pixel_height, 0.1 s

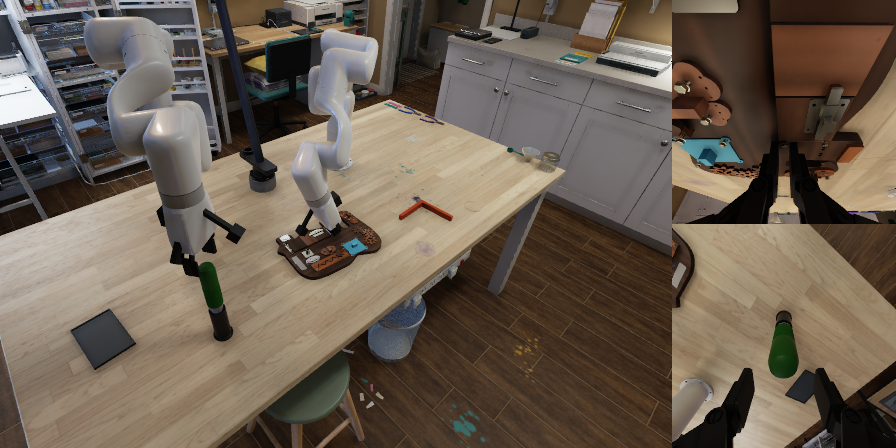R -267 561 575, 0 100 0, -23 0 -97, 62. L 10 783 945, 31 93 22, -58 0 81, 11. Camera 826, 2 63 78, 100 -2 0

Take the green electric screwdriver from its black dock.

R204265237500500500500 L332226043
